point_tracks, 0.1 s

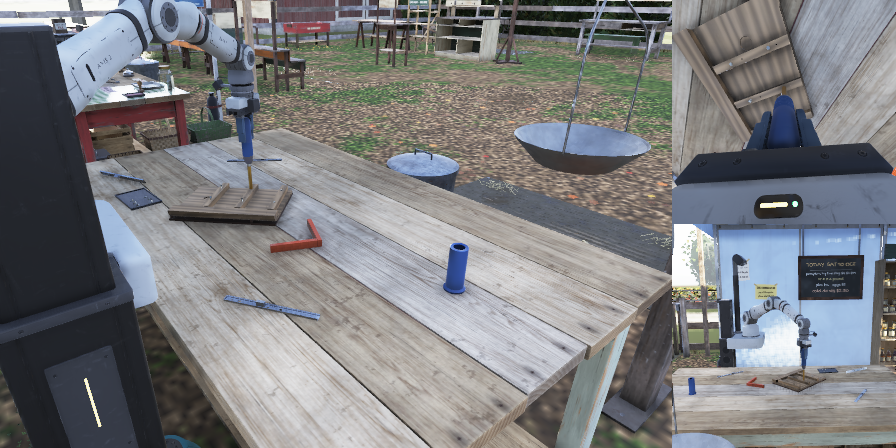R -269 -262 1404, 0 90 44, 38 -41 83, 32. Base. Camera 578, 0 -90 -44
0: (241.6, 94.7, 1.351)
1: (240.4, 137.7, 1.382)
2: (249.8, 133.4, 1.425)
base: (0.000, 0.000, 0.000)

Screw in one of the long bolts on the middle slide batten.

0: (241.9, 97.9, 1.355)
1: (243.6, 139.3, 1.399)
2: (247.2, 137.7, 1.416)
